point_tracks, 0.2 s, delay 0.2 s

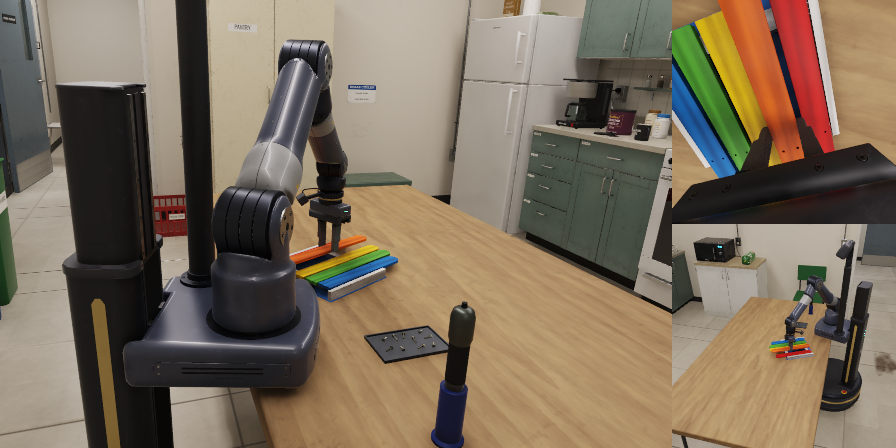R -21 57 1362, -4 95 29, -73 -23 64, 37. Base. Camera 522, 4 -95 -30
0: (329.2, 201.2, 1.327)
1: (335.1, 246.8, 1.344)
2: (319.9, 241.4, 1.380)
base: (0.000, 0.000, 0.000)

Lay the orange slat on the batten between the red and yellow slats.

0: (329.2, 204.5, 1.329)
1: (334.2, 249.6, 1.348)
2: (320.9, 244.8, 1.380)
